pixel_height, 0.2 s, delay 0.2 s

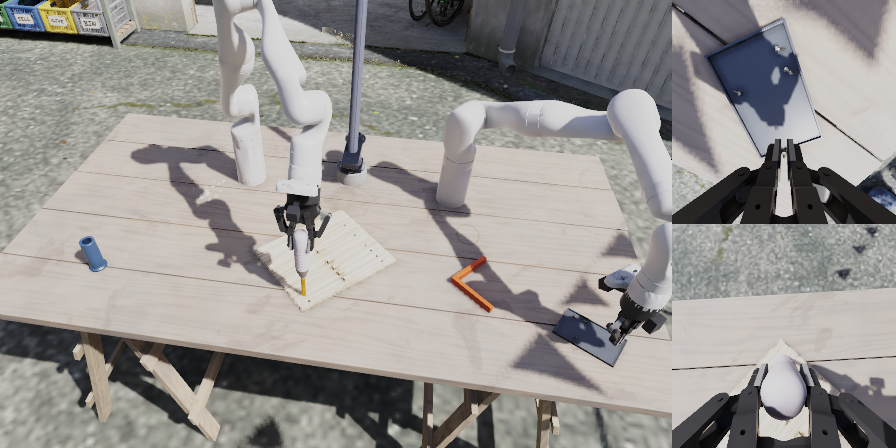R -79 812 817, -7 93 -35, -98 0 22, 35. L 658 960 660, 0 100 0, 89 0 45, 6. Camera 1017, 0 68 73, 100 0 0

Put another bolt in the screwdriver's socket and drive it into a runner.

R300240205500500500490 L615334055500500500499
